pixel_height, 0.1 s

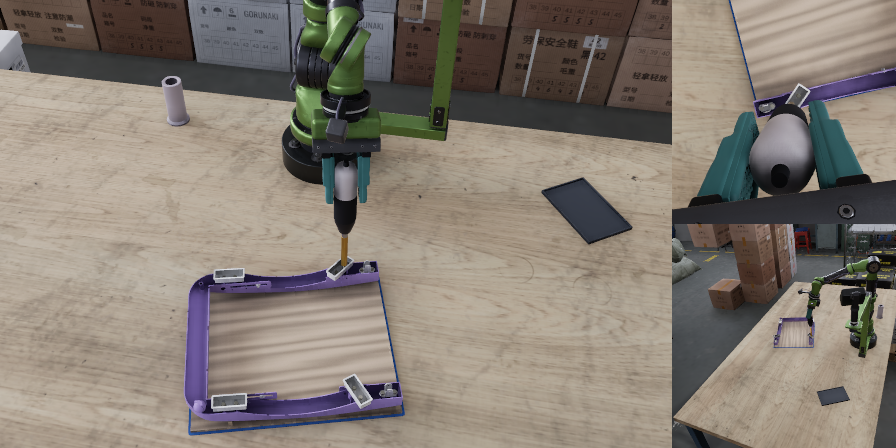R 15 740 795, 1 96 -28, -100 0 -5, 38. Camera 961, 0 71 70, 100 0 0

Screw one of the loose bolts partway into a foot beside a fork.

R345192222499500500463
